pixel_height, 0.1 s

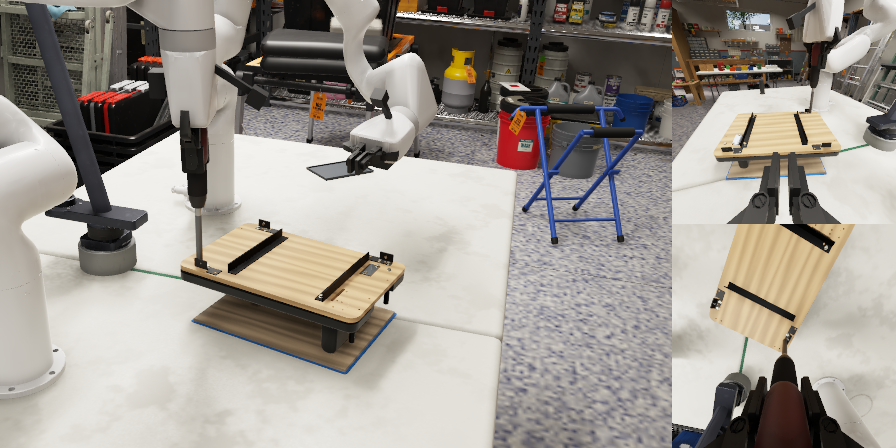R -188 328 975, 3 100 1, 0 1 -100, 33. L 64 408 1206, -49 18 -85, -87 0 50, 8. Camera 610, 2 40 91, 100 -5 0

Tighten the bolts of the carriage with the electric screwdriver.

R193146290501500501467 L358160203500500500501
